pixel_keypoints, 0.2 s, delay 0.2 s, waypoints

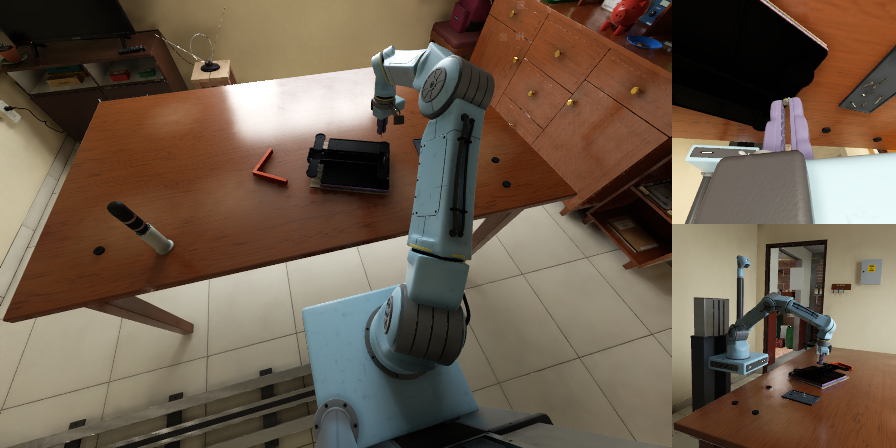R 152 -319 851, 4 59 80, 81 -49 32, 6. Base. Camera 665, 0 -54 -84

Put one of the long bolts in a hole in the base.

R518303483515359485519359476 B500500500
